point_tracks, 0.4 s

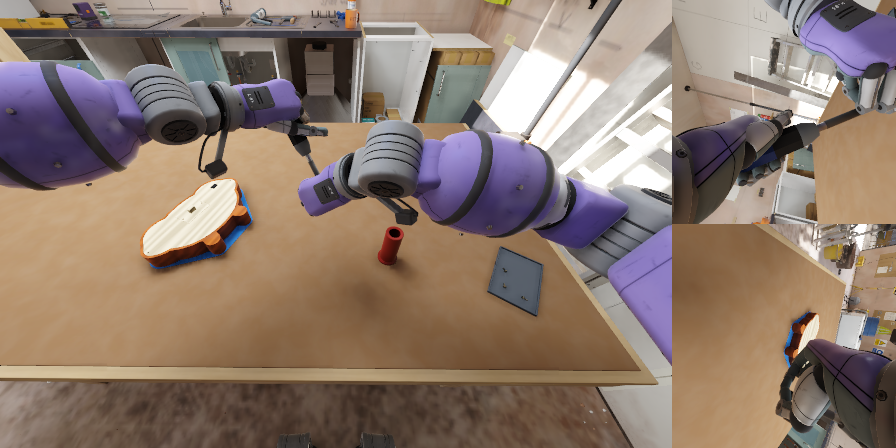R -18 -61 473, 3 -24 97, -90 42 13, 0, tips 17 40 106, 19 52 109, 6 45 63, -10 43 56. L -79 -199 458, 16 -15 98, -91 36 20, 0, tips 63 -97 79, 21 -36 81, 5 -32 70, -11 -31 63. Base. Head 0 50. Camera 1253, 0 -64 -77
0: (321.6, 201.9, 0.357)
1: (330.8, 191.2, 0.472)
2: (322.2, 195.5, 0.475)
3: (0.017, 0.040, 0.106)
4: (0.019, 0.052, 0.109)
5: (0.006, 0.045, 0.063)
6: (-0.010, 0.043, 0.056)
10: (268.8, 101.6, 0.341)
11: (291.1, 126.1, 0.460)
12: (299.8, 121.6, 0.456)
13: (0.063, -0.097, 0.079)
14: (0.021, -0.036, 0.081)
15: (0.005, -0.032, 0.070)
16: (-0.011, -0.031, 0.063)
base: (0.000, 0.000, 0.000)
head: (0.000, 0.871)

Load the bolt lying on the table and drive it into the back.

0: (322.0, 203.4, 0.357)
1: (331.4, 191.9, 0.472)
2: (322.7, 196.2, 0.474)
3: (0.019, 0.055, 0.097)
4: (0.022, 0.037, 0.097)
6: (-0.010, 0.042, 0.057)
10: (268.9, 100.7, 0.340)
11: (291.1, 125.9, 0.459)
12: (300.1, 121.3, 0.455)
13: (0.064, -0.096, 0.079)
14: (0.021, -0.038, 0.076)
15: (0.005, -0.035, 0.065)
16: (-0.011, -0.033, 0.059)
